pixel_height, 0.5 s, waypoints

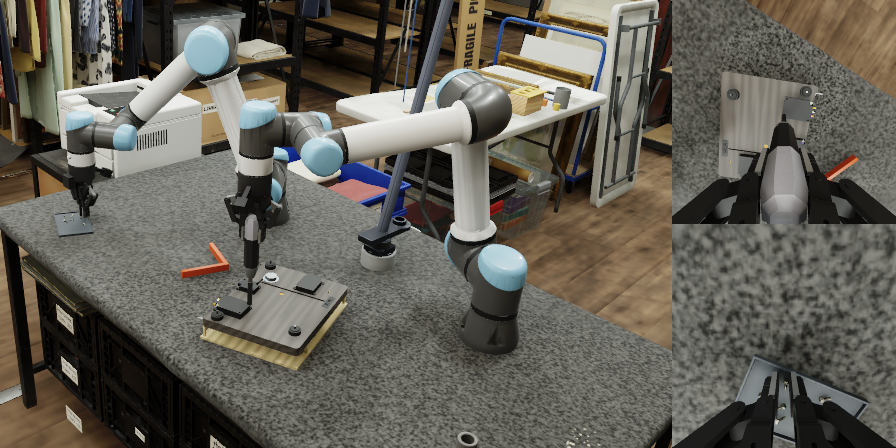R -672 1000 1982, -1 100 0, 75 1 -66, 11. L -122 766 1472, 0 100 -1, -97 0 24, 32. Camera 1032, 4 44 90, 100 -9 0

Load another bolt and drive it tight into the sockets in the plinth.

R083209026500500500499 L251231264500501500490
